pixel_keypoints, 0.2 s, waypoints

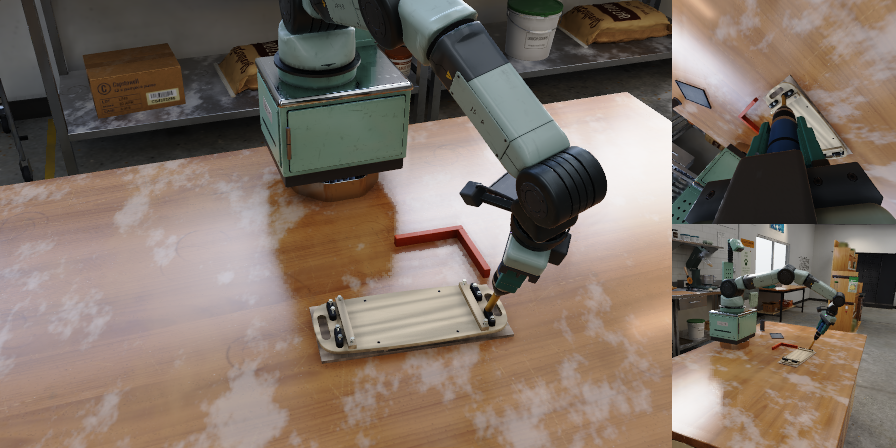R 244 64 953, -2 47 88, -35 82 -44, 36. Camera 1541, 0 -81 -59

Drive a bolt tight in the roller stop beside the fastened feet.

R697485499678533495670575497
